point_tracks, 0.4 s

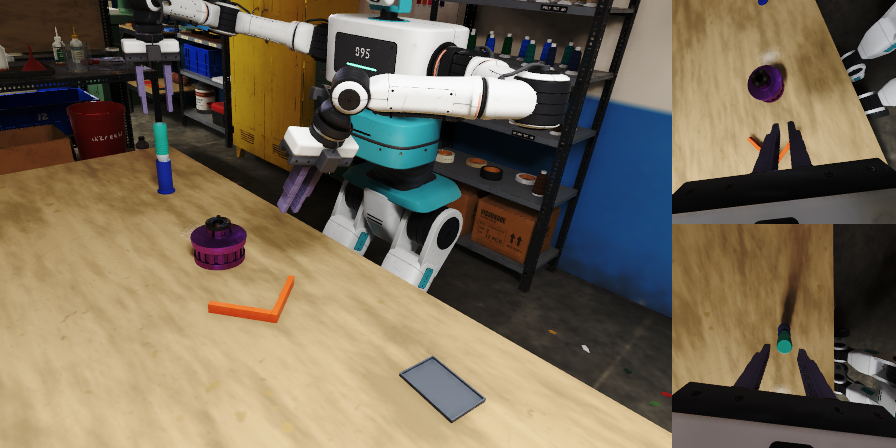R -464 -303 1274, -6 89 45, 88 -17 45, 51. L -88 -37 932, -43 67 60, 79 -5 62, 15. Base. Camera 1337, 6 -89 -46
0: (151.1, 58.3, 1.220)
1: (142.0, 107.3, 1.258)
2: (170.4, 105.5, 1.290)
10: (314.0, 155.6, 0.859)
11: (296.2, 203.2, 0.942)
12: (280.5, 203.6, 0.921)
base: (0.000, 0.000, 0.000)

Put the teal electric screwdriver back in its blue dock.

done
